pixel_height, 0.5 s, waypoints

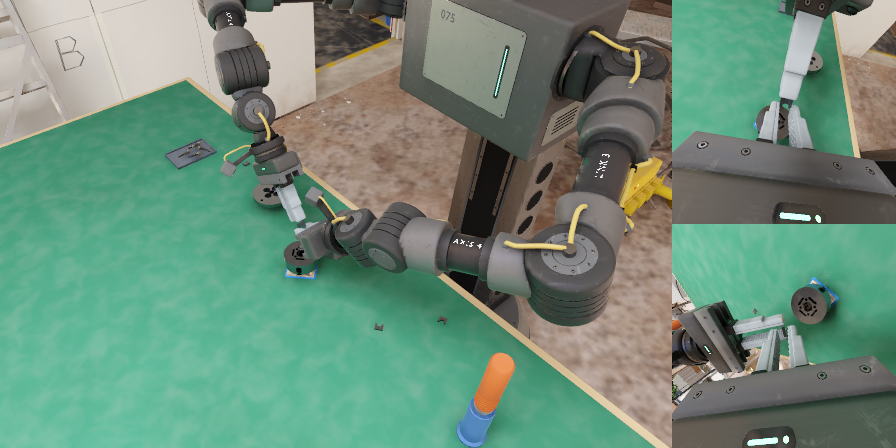R -78 685 714, 36 81 -45, -50 58 64, 13. L -59 709 692, -50 58 64, 79 0 62, 15. Base. Camera 827, 0 71 71, 100 0 0

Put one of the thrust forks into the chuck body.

R298219131500500500487 L305230118500500500493 B500500500
